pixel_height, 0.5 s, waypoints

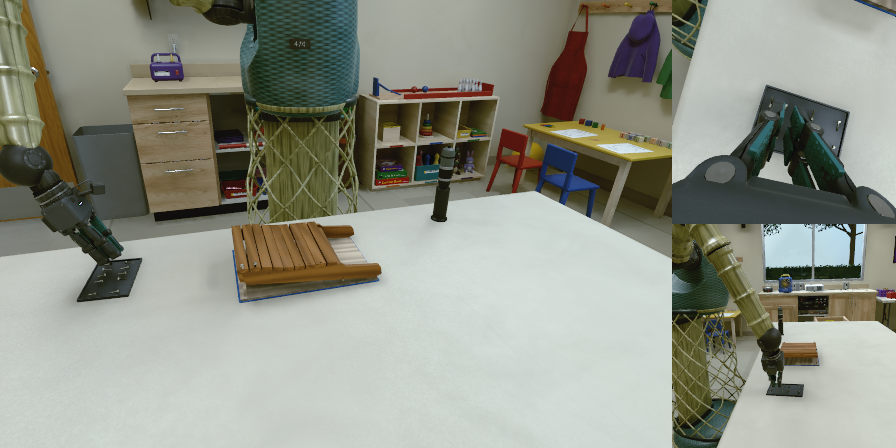R -498 466 778, 43 90 9, 24 -2 -97, 12. Base. Camera 517, 1 45 89, 100 -2 0

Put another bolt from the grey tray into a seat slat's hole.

R104253045506500475500 B500500500
